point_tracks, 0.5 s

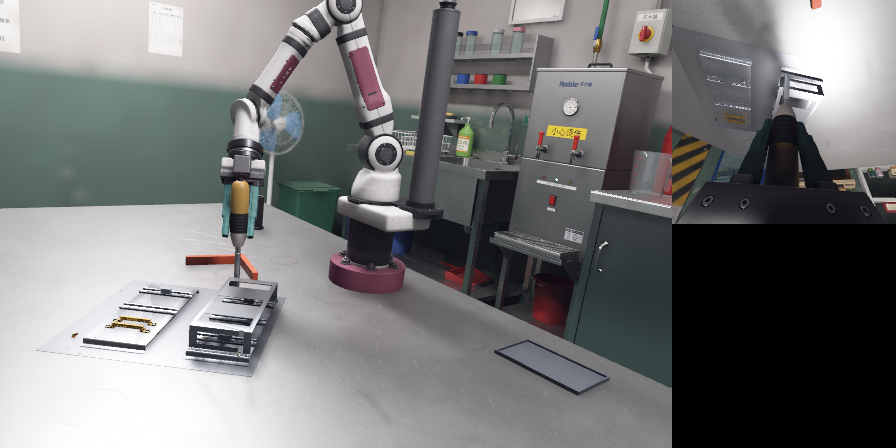R -180 13 950, -3 95 -31, 99 6 10, 33. Camera 376, 10 -97 -22
0: (242.4, 170.1, 0.987)
1: (222.4, 229.1, 0.947)
2: (251.8, 230.7, 0.952)

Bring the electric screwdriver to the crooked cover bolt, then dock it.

0: (245.1, 170.1, 0.981)
1: (233.1, 230.3, 0.945)
2: (244.1, 231.1, 0.947)
